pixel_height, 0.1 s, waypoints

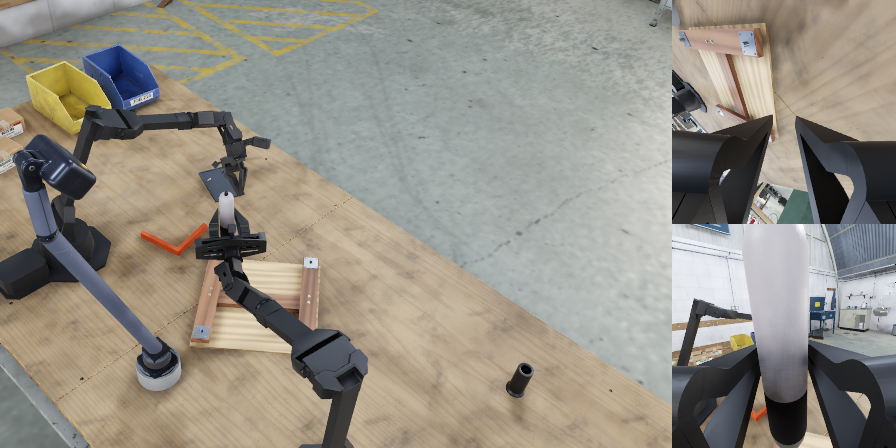R -144 988 1048, -23 -10 97, 97 -1 23, 32. L -145 1192 1360, 29 79 -54, 11 53 84, 20. Camera 1339, 7 69 72, 99 -10 0

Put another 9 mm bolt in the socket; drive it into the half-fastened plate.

R220228321499488499490 L238186126523530487500
